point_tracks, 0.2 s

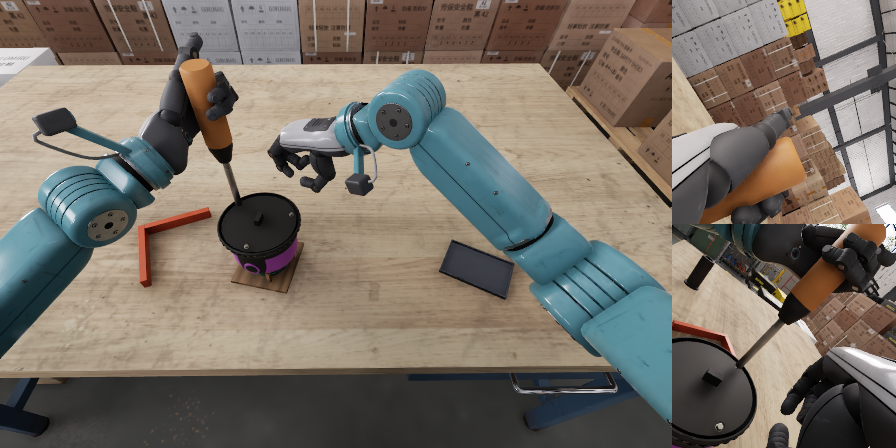R -61 -69 521, -22 52 82, -84 -54 11, 4, tips 17 33 107, 18 61 108, 6 44 74. L -106 -169 389, 92 -36 -14, 15 68 -72, 0, tips 65 -96 78, 20 -28 80, 4 -26 67. Base. Head 0 50. Camera 501, 0 -64 -77
0: (308.3, 120.8, 0.422)
1: (302.6, 183.7, 0.520)
2: (290.1, 175.8, 0.522)
3: (0.017, 0.033, 0.107)
4: (0.018, 0.061, 0.108)
5: (0.006, 0.044, 0.074)
10: (160.0, 121.0, 0.406)
11: (245.5, 83.5, 0.382)
12: (246.2, 77.2, 0.397)
13: (0.065, -0.096, 0.078)
14: (0.020, -0.028, 0.080)
15: (0.004, -0.026, 0.067)
base: (0.000, 0.000, 0.000)
head: (0.001, 0.871)

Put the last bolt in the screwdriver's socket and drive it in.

0: (308.3, 120.8, 0.423)
1: (302.5, 183.6, 0.520)
2: (290.2, 175.9, 0.523)
3: (0.017, 0.033, 0.106)
4: (0.018, 0.061, 0.109)
10: (160.4, 122.1, 0.408)
11: (245.6, 84.8, 0.384)
12: (246.3, 78.5, 0.398)
13: (0.065, -0.096, 0.079)
14: (0.021, -0.029, 0.069)
15: (0.005, -0.031, 0.060)
